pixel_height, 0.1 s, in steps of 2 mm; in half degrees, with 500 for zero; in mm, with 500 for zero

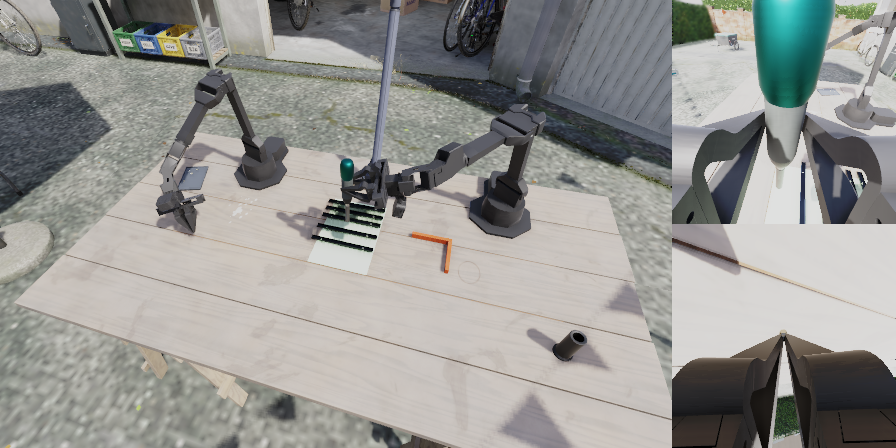R -504 856 784, 26 85 -47, 97 -19 18, 2. L 9 592 681, -95 26 16, 17 0 99, 29. Camera 1683, -2 73 68, 100 3 0

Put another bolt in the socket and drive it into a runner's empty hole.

R198234417500515483498 L346185546500500500490
